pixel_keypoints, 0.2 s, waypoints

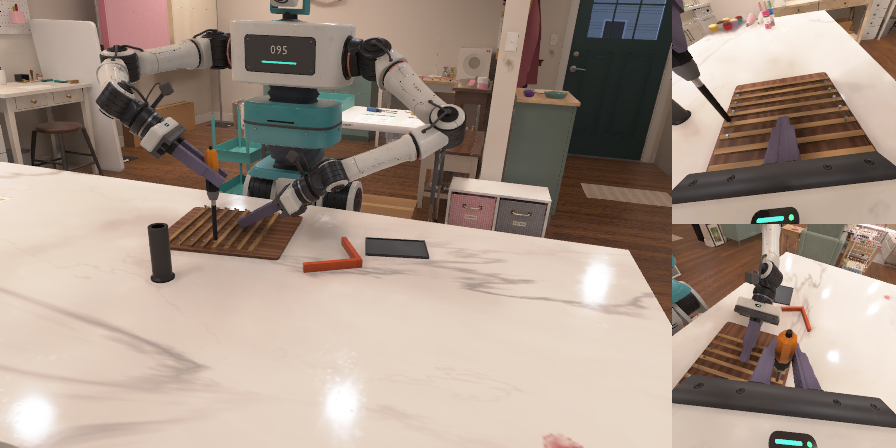R -257 -102 1106, 76 59 26, 3 37 -93, 27. L -229 -5 1256, -86 42 30, 15 -36 92, 0. Base. Camera 495, 4 -93 -37

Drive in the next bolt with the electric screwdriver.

R337377499384427488382431511 L448466501409494501407500501 B500500500
